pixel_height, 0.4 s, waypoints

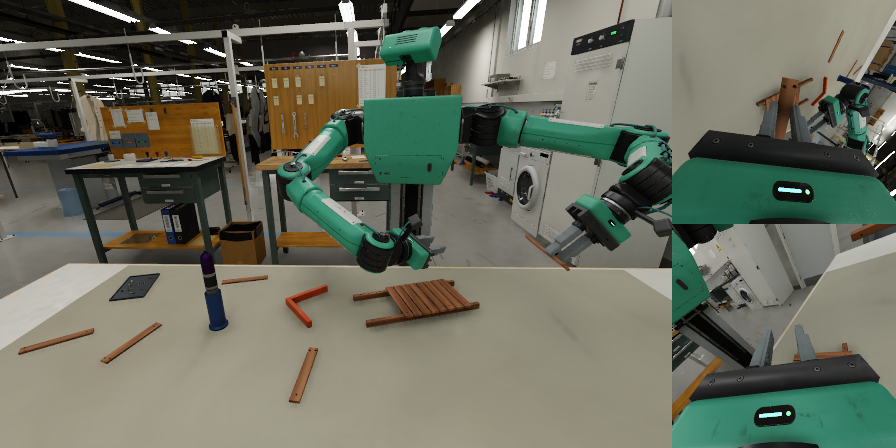R 245 343 782, 81 17 56, 50 30 -81, 32. L 451 304 623, -69 72 4, -72 -69 0, 19. Base. Camera 515, -1 33 94, 100 4 0

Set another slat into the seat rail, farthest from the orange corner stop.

R426234201550538483500 L510231252486527527481 B500500500
